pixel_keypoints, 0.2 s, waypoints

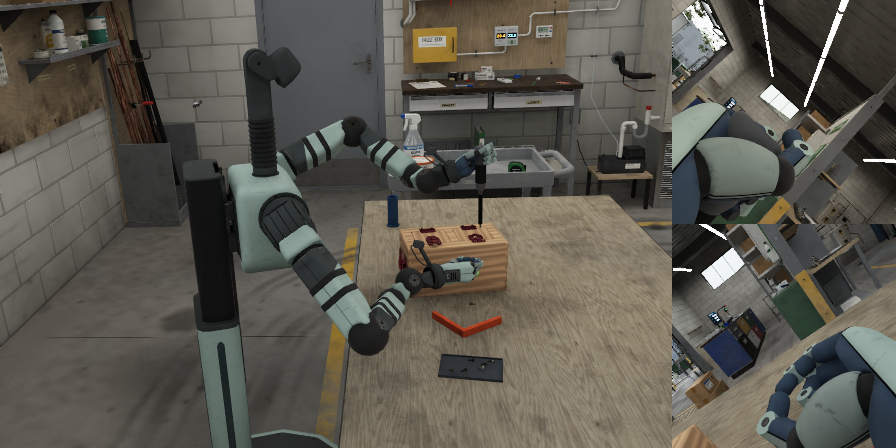R 358 92 1772, 53 -29 80, 84 11 -53, 0, tips 15 34 88, 16 45 89, 6 37 59, -8 34 53. L 421 -189 1766, 62 -7 -78, -66 50 -56, 0, tips 33 -53 86, 16 -30 65, 4 -27 62, -7 -25 57. Base. Camera 892, -5 -94 -34

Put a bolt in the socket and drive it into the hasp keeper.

R609586486625575489636577486t500495503i499506503m500500502r500500503 L627407526653403521659398520t496490494i500493477m501489483r501488486 B500500500
